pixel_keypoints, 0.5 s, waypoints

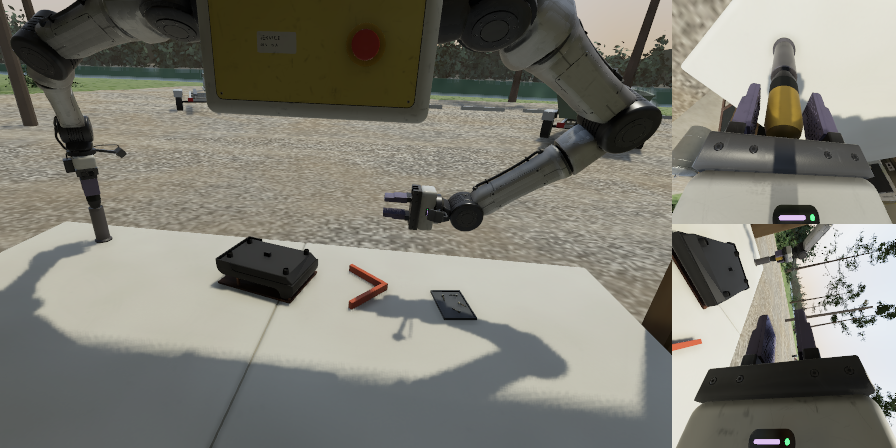R 125 -45 847, -99 -9 11, 4 -92 -39, 27. L -733 -106 1071, -3 91 40, 61 34 -72, 54. Base. Camera 1287, 3 -92 -40

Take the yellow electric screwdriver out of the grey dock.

R603477500550484500552456500 L246386500256448514255444487
